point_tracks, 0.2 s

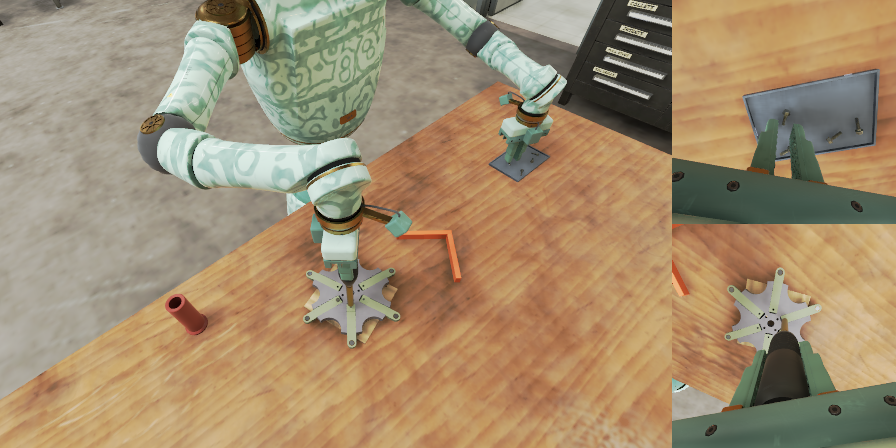R 20 65 590, 11 61 78, -9 79 -61, 35. L 490 -187 961, 8 61 79, 97 -23 8, 15. Base. Camera 712, -7 -61 -79
0: (340.2, 217.3, 0.496)
1: (348.0, 248.0, 0.607)
2: (345.6, 275.8, 0.573)
10: (527.7, 118.6, 0.867)
11: (518.0, 154.0, 0.962)
12: (506.3, 156.7, 0.959)
base: (0.000, 0.000, 0.000)

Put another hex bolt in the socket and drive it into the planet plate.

0: (340.4, 217.4, 0.498)
1: (347.9, 250.4, 0.606)
2: (345.9, 273.1, 0.578)
10: (527.7, 118.5, 0.867)
11: (518.0, 154.0, 0.962)
12: (506.2, 156.7, 0.960)
